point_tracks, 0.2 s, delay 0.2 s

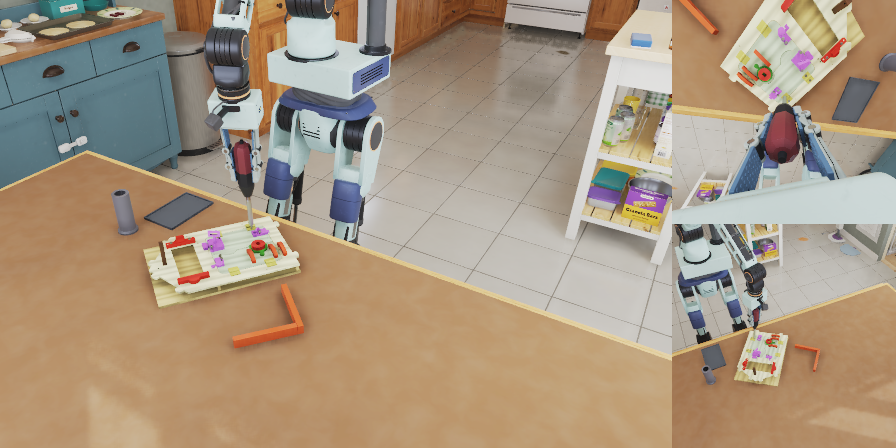R -196 -114 1258, 1 76 66, -99 -7 10, 34. Base. Camera 773, 0 -84 -54
0: (237.3, 121.3, 1.179)
1: (256.2, 170.6, 1.255)
2: (231.7, 169.0, 1.261)
base: (0.000, 0.000, 0.000)

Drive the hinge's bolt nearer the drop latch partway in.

0: (237.3, 124.5, 1.183)
1: (248.5, 173.0, 1.261)
2: (239.5, 172.4, 1.263)
